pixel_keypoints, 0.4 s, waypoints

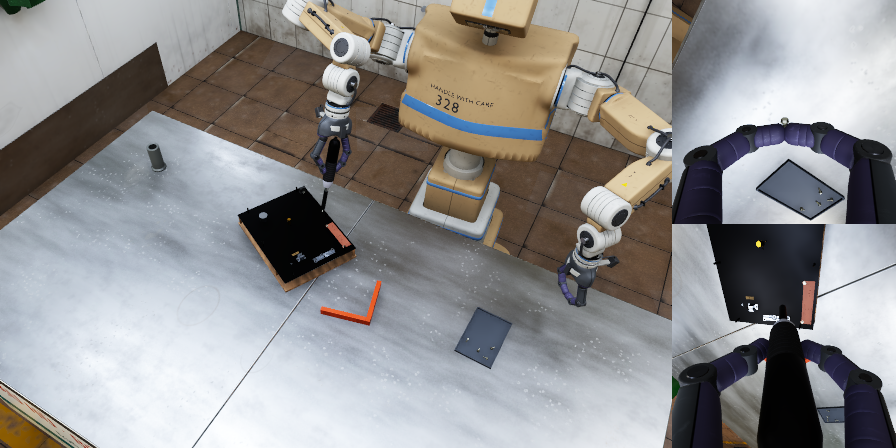R -16 -145 1467, -12 83 55, 85 -20 48, 22, tips 0 -19 145, 0 20 146. L 569 177 1407, 0 66 75, 19 74 -64, 0, tips 0 7 130, 0 -6 131. Base. Camera 1270, 0 -66 -75

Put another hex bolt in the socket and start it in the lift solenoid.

R498351500488416502497413497t500527487i500459476 L743562500729610500725600500t500496497i500507495 B502488585
